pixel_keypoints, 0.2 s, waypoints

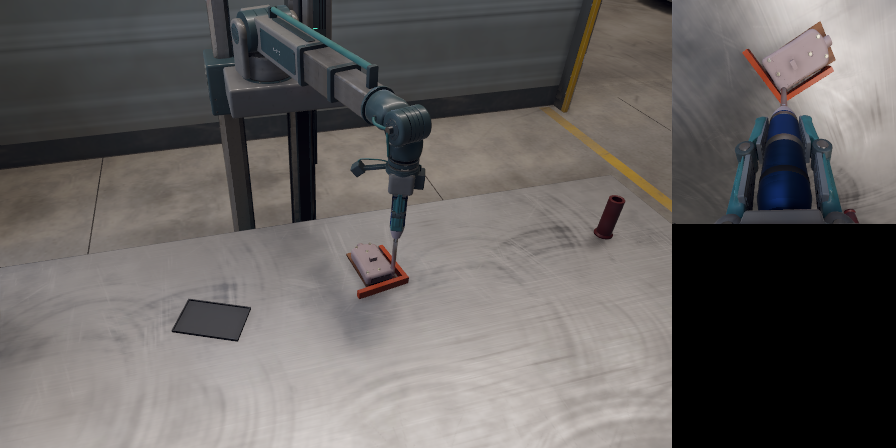R 134 -12 1160, -1 78 62, 13 -62 78, 33. Base. Camera 888, 1 -79 -62

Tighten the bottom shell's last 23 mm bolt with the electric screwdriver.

R565426504559499515559490493 B500500500
